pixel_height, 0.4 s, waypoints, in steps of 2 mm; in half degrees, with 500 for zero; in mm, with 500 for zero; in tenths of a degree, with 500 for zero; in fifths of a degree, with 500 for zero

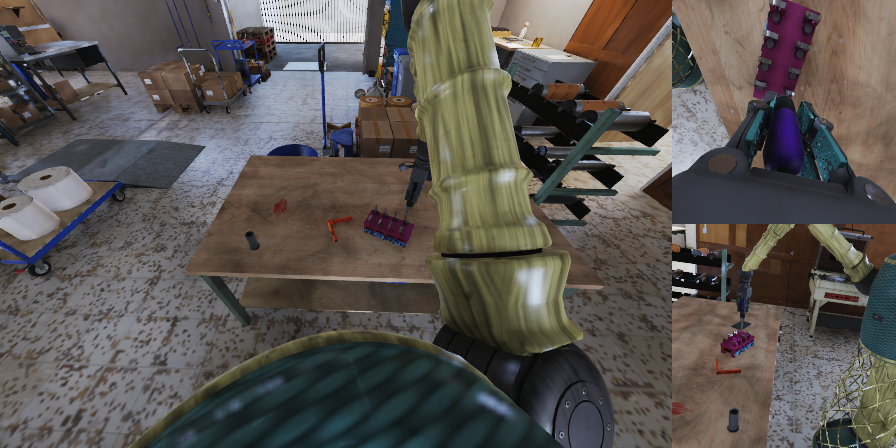R 323 603 732, -1 100 0, 47 0 88, 29. Base. Head -27 47. Camera 1618, 0 73 68, 100 0 0

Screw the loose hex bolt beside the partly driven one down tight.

R411195505500500500485 B500500500 E503499
